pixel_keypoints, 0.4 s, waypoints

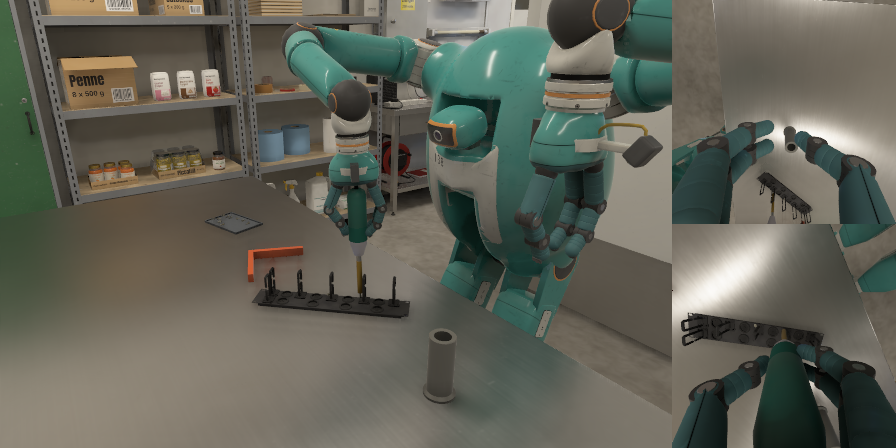R 40 7 922, 7 93 35, 100 -7 -1, 26, tips 0 -22 145, 12 21 146, -12 22 146. L 240 22 537, 2 93 36, -85 20 -48, 22, tips 0 20 145, 12 -19 147, -12 -18 146. Base. Camera 1259, -2 -93 -36

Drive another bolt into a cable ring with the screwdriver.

R516414500512506500529504500t500526488i500480492m500480492 L731366500701535498727521502t500499500i500500500m500500500 B500500500
